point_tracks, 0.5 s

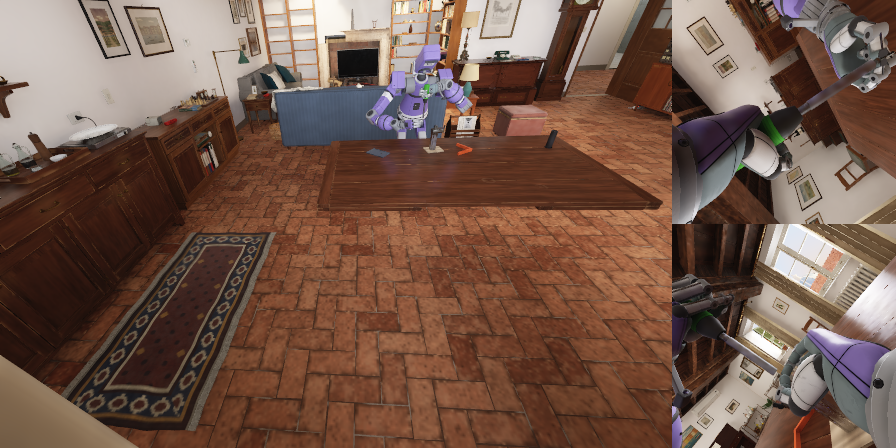R 622 -734 1984, 97 -8 -25, -18 47 -86, 0, tips 18 41 106, 19 53 107, 6 45 63, -10 43 56. L 577 -835 1843, -43 64 -64, 89 15 -44, 0, tips 14 -39 123, 18 -47 124, 6 -40 76, -10 -38 73. Base. Camera 1571, -5 -80 -59
0: (405.4, 122.3, 2.014)
1: (422.7, 119.2, 1.992)
2: (422.9, 119.6, 1.975)
3: (0.018, 0.041, 0.106)
4: (0.019, 0.053, 0.107)
5: (0.006, 0.045, 0.063)
6: (-0.010, 0.043, 0.056)
10: (426.6, 90.1, 1.920)
11: (424.2, 96.1, 1.839)
12: (421.1, 96.2, 1.848)
13: (0.014, -0.039, 0.123)
14: (0.018, -0.047, 0.124)
15: (0.006, -0.040, 0.076)
16: (-0.010, -0.038, 0.073)
base: (0.000, 0.000, 0.000)

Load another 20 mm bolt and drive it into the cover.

0: (405.4, 121.7, 2.011)
1: (422.7, 118.7, 1.990)
2: (423.0, 119.1, 1.972)
3: (0.019, 0.044, 0.105)
4: (0.019, 0.051, 0.105)
6: (-0.010, 0.042, 0.057)
10: (426.6, 89.9, 1.920)
11: (424.2, 96.0, 1.839)
12: (421.1, 96.1, 1.848)
13: (0.023, -0.065, 0.111)
14: (0.023, -0.023, 0.111)
15: (0.006, -0.041, 0.072)
16: (-0.010, -0.041, 0.066)
